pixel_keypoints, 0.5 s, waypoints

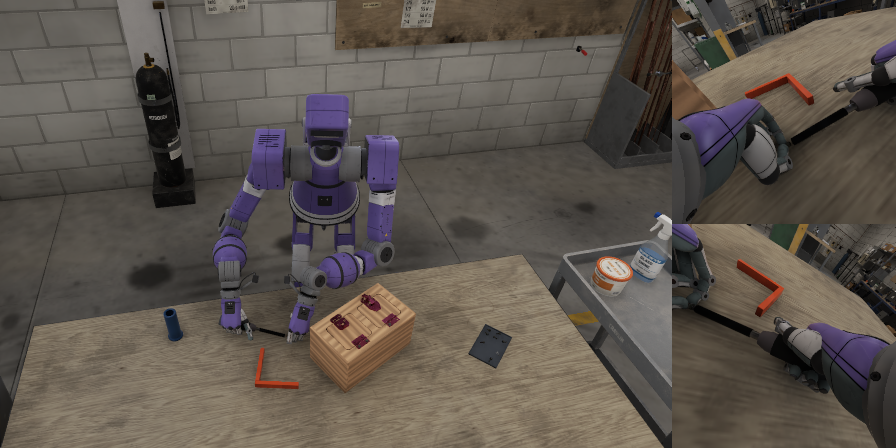R -323 370 1714, 6 77 64, -1 64 -77, 0, tips 65 96 78, 21 31 73, 5 28 62, -11 25 61. L -154 380 1702, -31 73 61, 7 -62 78, 0, tips 18 -40 105, 19 -55 107, 6 -45 64, -10 -43 57. Base. Camera 1386, 3 -76 -64

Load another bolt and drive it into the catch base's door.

R399628499406659499405666499t500499502i500499494m499503497r500502492 L463635500t499501502i500501501m500501507r500502506 B500500500
